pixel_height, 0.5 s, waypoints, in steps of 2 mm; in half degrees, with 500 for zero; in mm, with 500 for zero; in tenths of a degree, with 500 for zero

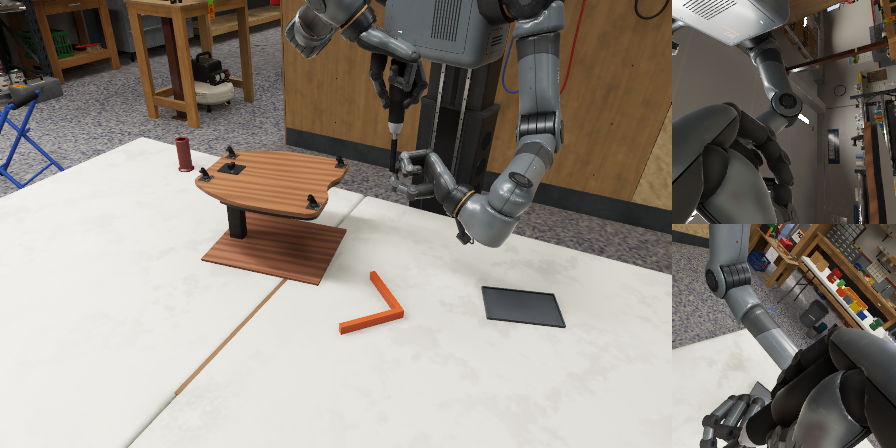R 118 268 848, 11 99 -4, 99 -12 -7, 20, tips 12 28 123, 25 65 124, 6 64 124, -14 43 56. L 115 417 844, -98 9 20, -11 57 -82, 0, tips 18 -39 107, 24 -51 109, 6 -44 67, -13 -42 59. Base. Camera 1406, 1 54 84, 100 -2 0

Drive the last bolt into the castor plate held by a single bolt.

R393098569500500500485t507535485i499487496m500482491r500500500 L388172495t502497499i500503498m500500500r500500500 B500500500
